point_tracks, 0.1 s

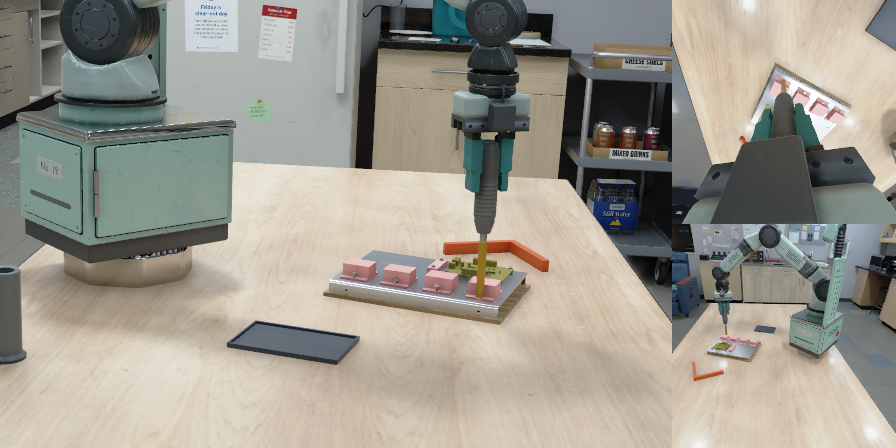R 208 -58 1541, -3 97 25, -96 5 -28, 31. Camera 502, 4 -97 -24
0: (490.9, 94.0, 1.511)
1: (502.6, 180.1, 1.549)
2: (468.4, 181.4, 1.534)

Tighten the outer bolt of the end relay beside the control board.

0: (473.5, 94.6, 1.510)
1: (482.2, 180.3, 1.544)
2: (468.8, 182.0, 1.539)
